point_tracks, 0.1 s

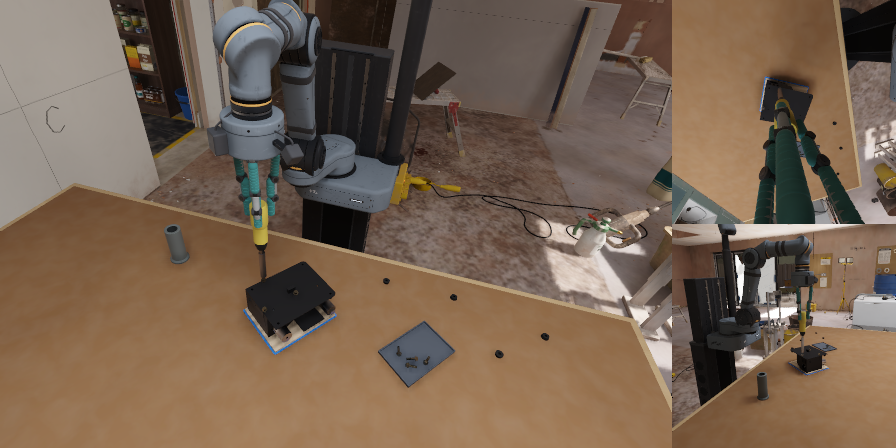R -149 -23 685, -8 77 63, -9 -63 77, 34. Base. Camera 704, 8 -77 -63
0: (254.2, 155.8, 0.609)
1: (256.9, 220.1, 0.664)
2: (259.1, 203.0, 0.705)
base: (0.000, 0.000, 0.000)

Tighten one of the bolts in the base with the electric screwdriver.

0: (254.2, 157.9, 0.613)
1: (257.5, 216.0, 0.680)
2: (258.4, 209.7, 0.696)
